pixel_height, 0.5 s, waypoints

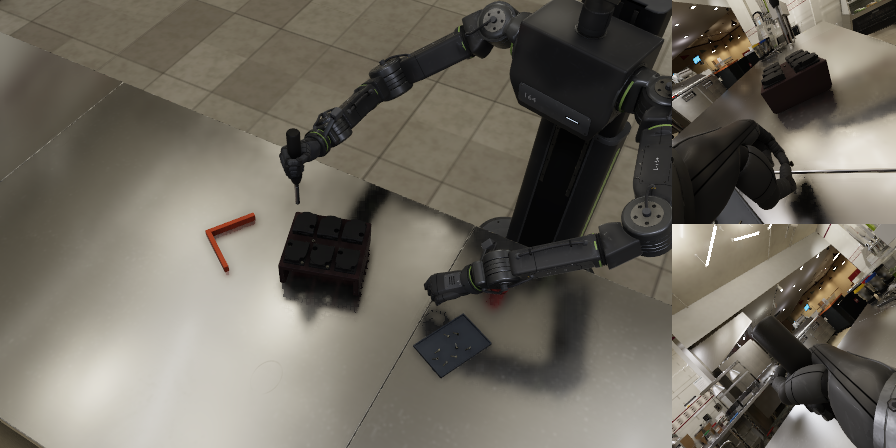R -88 1022 1007, 9 -7 -99, -99 -13 -8, 0, tips 30 53 86, 17 30 59, 5 28 59, -7 25 56, -18 24 54. L 231 1287 882, -5 97 24, 100 5 0, 0, tips 14 -33 90, 16 -43 91, 5 -37 57, -9 -35 50, -18 -34 46. Base. Camera 1326, 0 76 65, 100 0 0

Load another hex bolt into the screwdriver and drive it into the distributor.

R295171305501500500500t499502499i501508488m499509489r499512486l499510484 L437292049515453502501t500498499i501503498m500500500r500500499l500500500 B500500500
